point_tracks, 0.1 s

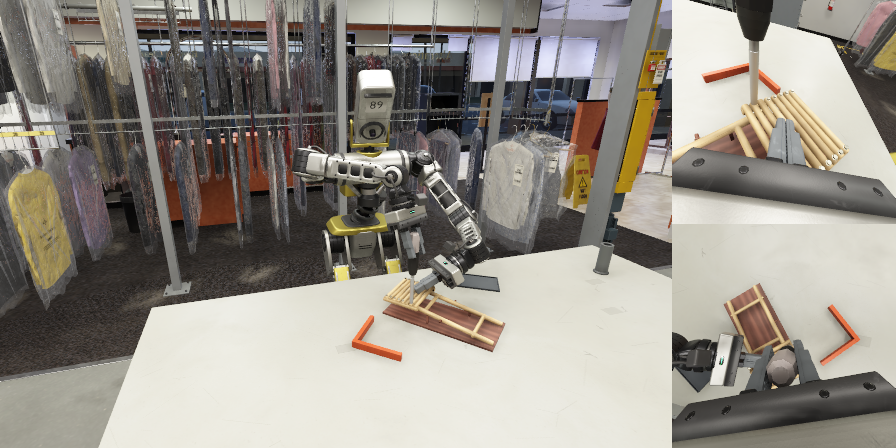R 213 74 988, 27 96 2, -78 23 -58, 27. L 244 191 1099, -85 52 -4, -24 -31 92, 0. Base. Camera 630, -2 -94 -34
0: (403.1, 207.5, 0.985)
1: (420.8, 248.5, 1.001)
2: (409.2, 253.4, 0.974)
10: (451.2, 265.9, 1.104)
11: (415.8, 285.7, 1.108)
12: (418.8, 288.9, 1.089)
base: (0.000, 0.000, 0.000)

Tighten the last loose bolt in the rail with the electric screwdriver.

0: (403.3, 209.4, 0.985)
1: (417.5, 251.7, 0.994)
2: (412.6, 253.8, 0.982)
10: (451.0, 267.4, 1.106)
11: (415.5, 286.9, 1.113)
12: (419.2, 291.0, 1.090)
